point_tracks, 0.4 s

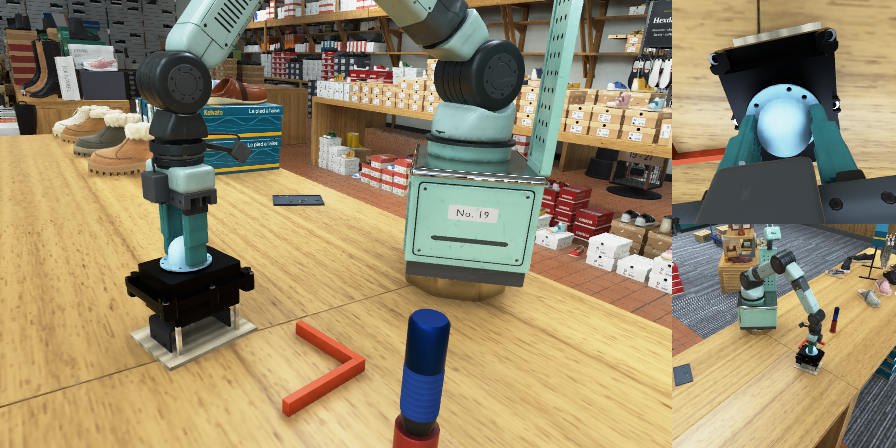R -210 36 651, -4 95 32, -74 -25 63, 45. Camera 389, 4 -95 -32
0: (178.4, 163.6, 0.612)
1: (197.0, 255.7, 0.630)
2: (171.9, 242.4, 0.671)

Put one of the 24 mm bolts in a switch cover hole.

0: (178.4, 163.6, 0.612)
1: (199.3, 256.9, 0.627)
2: (169.9, 241.4, 0.675)
